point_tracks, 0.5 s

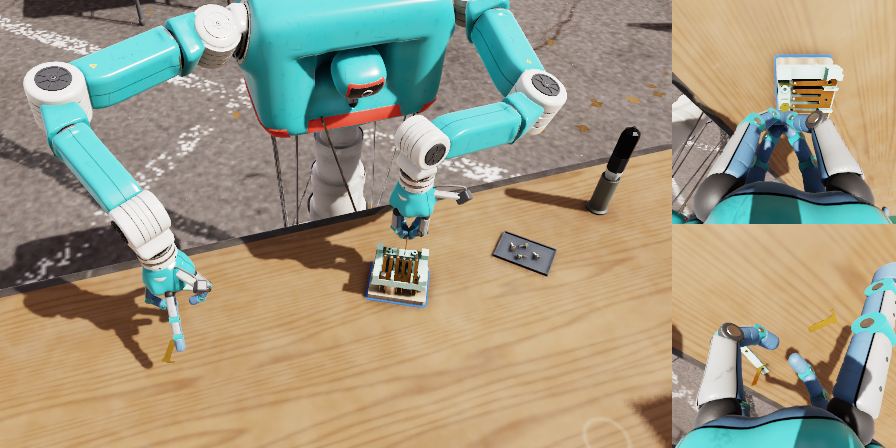R -267 142 1028, 13 70 70, -98 20 -1, 19, tips 0 -16 111, 96 0 109, 0 17 111, -91 0 113. L 136 15 1099, -2 69 72, 58 60 -56, 0, tips 0 6 122, 5 0 123, 0 -6 122, -5 0 122. Base. Camera 922, 1 -69 -72
0: (160.5, 259.1, 0.943)
1: (194.8, 301.4, 1.028)
2: (173.0, 305.8, 1.027)
3: (0.000, -0.016, 0.111)
4: (0.096, 0.000, 0.109)
5: (0.000, 0.017, 0.111)
6: (-0.091, 0.000, 0.113)
10: (414.4, 184.2, 1.012)
11: (410.6, 234.3, 1.093)
12: (403.7, 227.9, 1.105)
13: (0.000, 0.006, 0.122)
14: (0.005, 0.000, 0.123)
15: (0.000, -0.006, 0.122)
16: (-0.005, 0.000, 0.122)
base: (0.000, 0.000, 0.000)

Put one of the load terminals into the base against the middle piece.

0: (141.3, 285.0, 0.940)
1: (168.1, 327.7, 1.026)
2: (146.6, 325.6, 1.029)
4: (0.097, 0.000, 0.109)
6: (-0.094, 0.000, 0.110)
10: (413.8, 185.6, 1.013)
11: (410.1, 235.6, 1.095)
12: (403.3, 229.2, 1.106)
13: (0.001, -0.012, 0.110)
14: (-0.029, 0.000, 0.091)
15: (0.002, 0.022, 0.099)
16: (0.025, 0.000, 0.095)
